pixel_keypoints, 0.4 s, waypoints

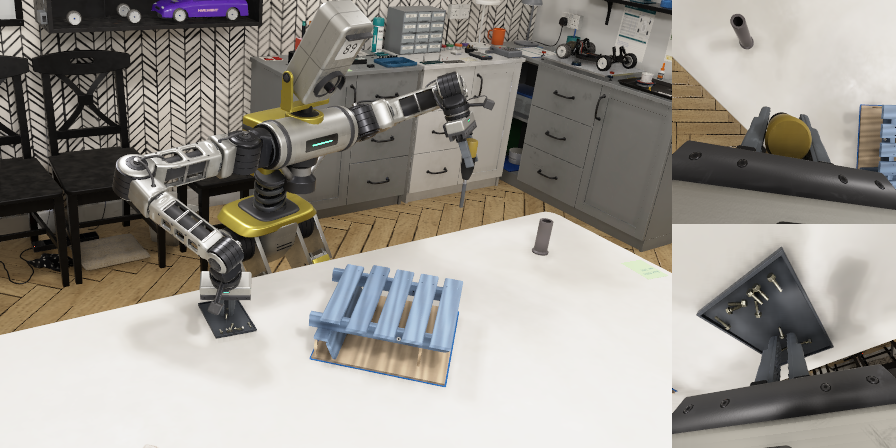R -254 198 1711, -10 63 77, -99 -2 -11, 10. L 362 -171 1978, 32 92 25, -41 37 -84, 36. Base. Camera 944, 7 -90 -42

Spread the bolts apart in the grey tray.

R390574497 L621339500631406502635399498 B500500500
